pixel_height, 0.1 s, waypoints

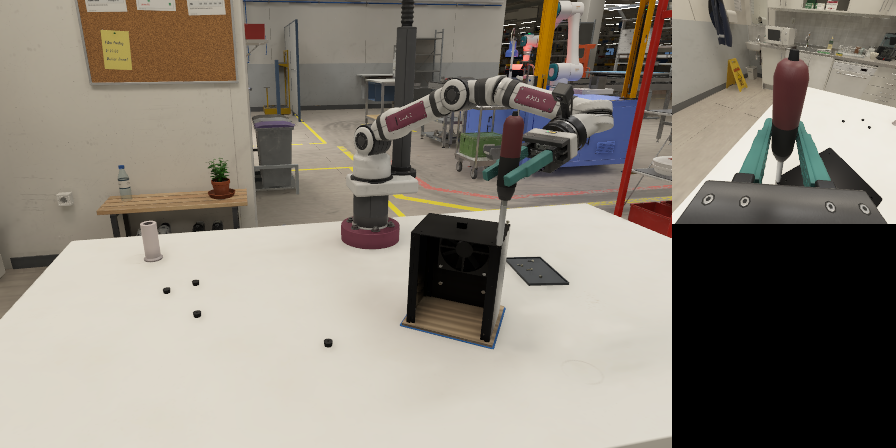R 262 176 712, -81 31 -50, -52 0 85, 31. Camera 497, 0 34 94, 100 1 0

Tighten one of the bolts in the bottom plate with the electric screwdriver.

R500176319500500500470
